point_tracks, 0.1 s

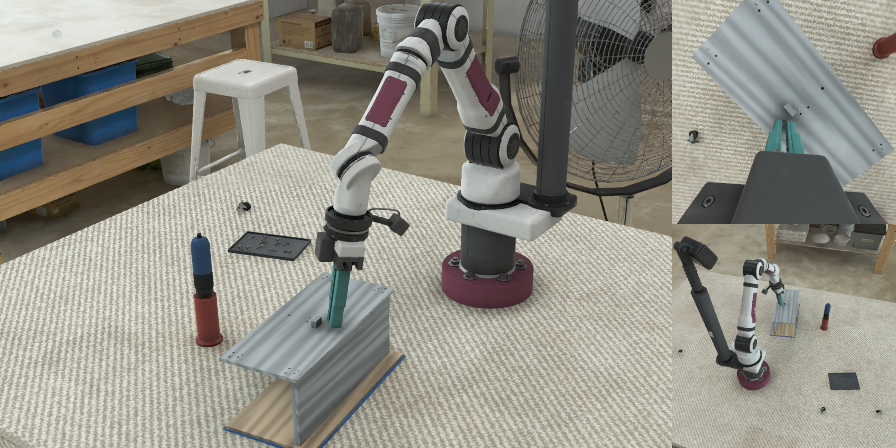R -2 141 1516, -12 92 37, -23 -39 89, 6. Camera 887, -3 -91 -41
0: (344.0, 244.0, 1.472)
1: (336.0, 320.1, 1.505)
2: (332.0, 312.0, 1.528)

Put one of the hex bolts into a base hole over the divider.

0: (344.0, 244.6, 1.472)
1: (335.7, 320.3, 1.506)
2: (332.2, 312.8, 1.527)
